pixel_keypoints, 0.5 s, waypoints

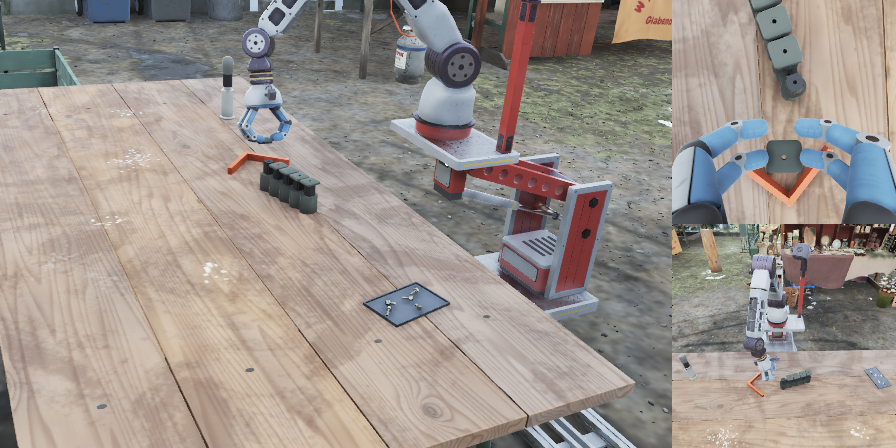R -182 -212 1972, 6 98 17, -91 13 -39, 25, tips 18 -23 129, 18 18 128, -18 25 130, -18 -25 130. Base. Camera 1544, 7 -90 -44

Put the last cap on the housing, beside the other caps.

R425316465439385469427389466t500500500i500500500m500496498r500504498 B500500500
